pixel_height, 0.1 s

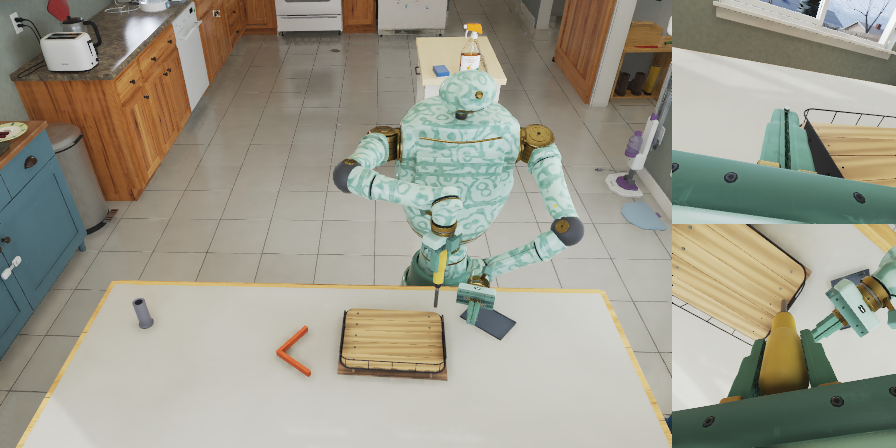R 250 1004 1128, 1 100 0, 75 -1 66, 34. L 350 1190 1089, -33 5 -94, -94 0 33, 2. Base. Camera 1305, -2 60 80, 100 4 0

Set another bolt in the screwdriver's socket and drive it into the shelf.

R453261319500500500466 L470319114500500500501 B500500500
